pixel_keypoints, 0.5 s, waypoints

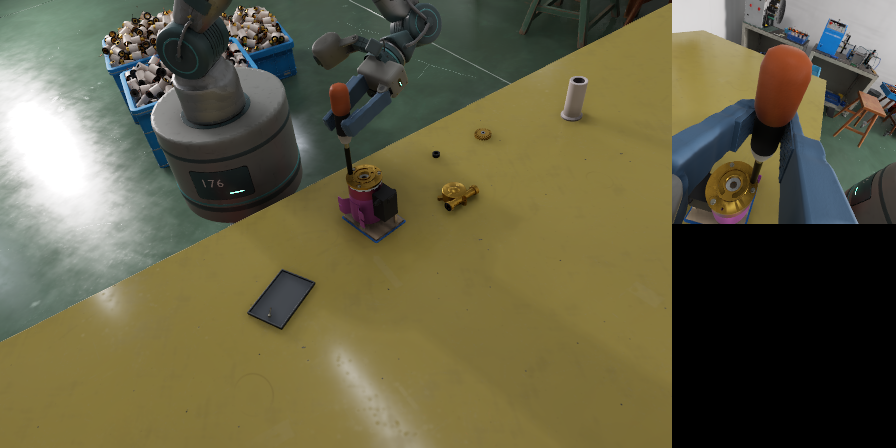R -5 -185 960, -63 76 -17, -69 -44 57, 28. Base. Camera 781, -13 -70 -71

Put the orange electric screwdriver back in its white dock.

R537279503500351511492345495 B500500500
